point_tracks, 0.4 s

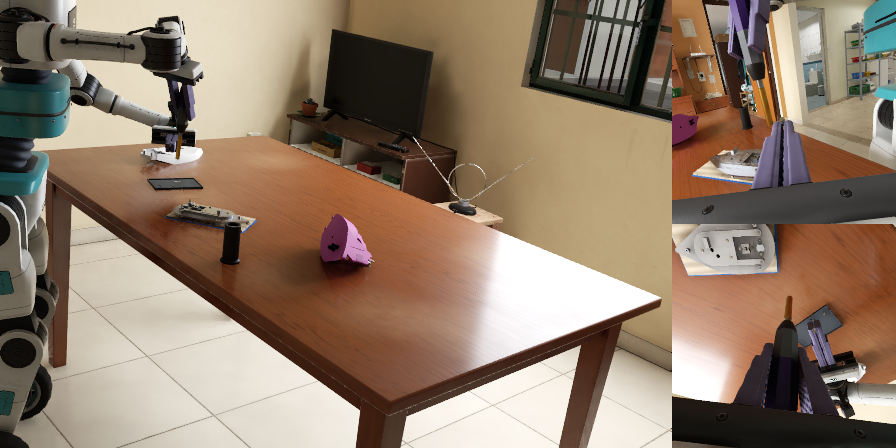R -414 -304 2179, 1 73 69, -91 -28 32, 29. L -474 -219 2274, 12 33 -94, -99 -7 -15, 2. Base. Camera 726, 12 -94 -32
0: (177.5, 75.0, 2.097)
1: (191.6, 114.5, 2.172)
2: (176.5, 110.2, 2.187)
10: (172.4, 136.8, 2.386)
11: (165.6, 146.1, 2.272)
12: (173.3, 146.8, 2.275)
base: (0.000, 0.000, 0.000)

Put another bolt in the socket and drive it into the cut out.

0: (167.0, 55.5, 2.126)
1: (182.5, 94.8, 2.199)
2: (171.6, 91.8, 2.215)
10: (172.4, 136.7, 2.386)
11: (165.8, 146.1, 2.272)
12: (173.0, 146.7, 2.275)
